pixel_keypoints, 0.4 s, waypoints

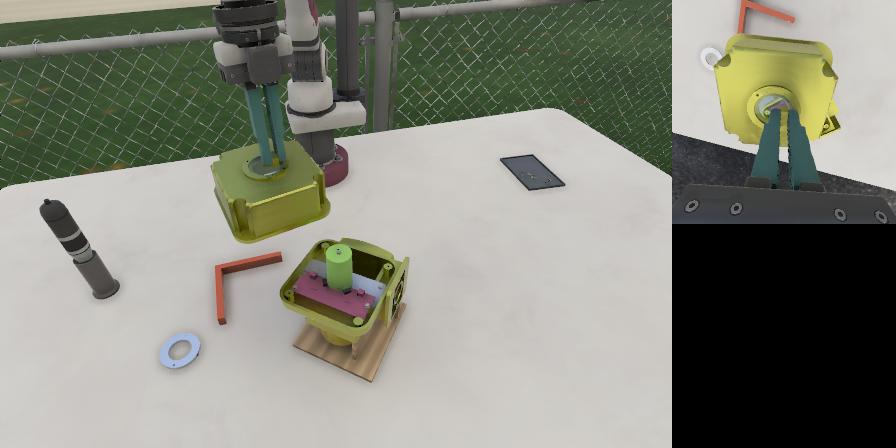R -84 -95 501, 8 81 58, 89 -32 33, 7. Camera 561, -4 -76 -65

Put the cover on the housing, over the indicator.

R461268411478425418488414426
